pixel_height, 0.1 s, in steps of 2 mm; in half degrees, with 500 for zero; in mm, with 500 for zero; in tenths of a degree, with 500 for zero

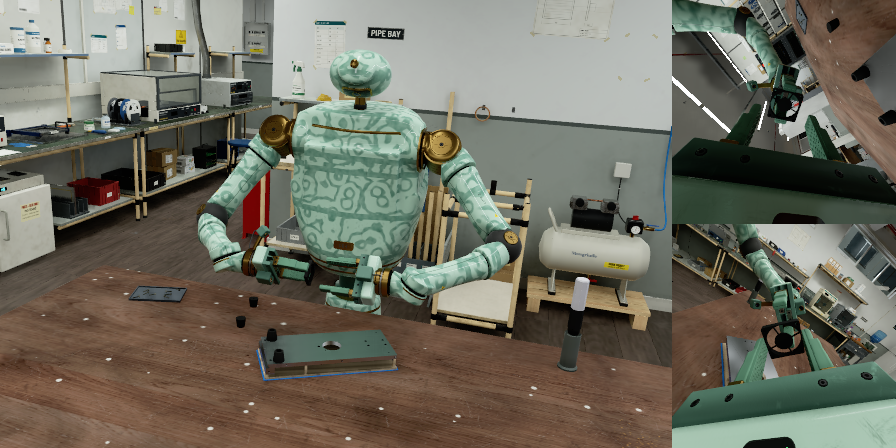R -45 549 1405, 96 3 -27, -17 -73 -67, 49. L 10 546 1390, -96 2 28, -18 71 -68, 63. Base. Camera 1515, 2 29 96, 100 -5 0

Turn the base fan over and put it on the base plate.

R304274480492498518491 L341273487496500487500 B500500500
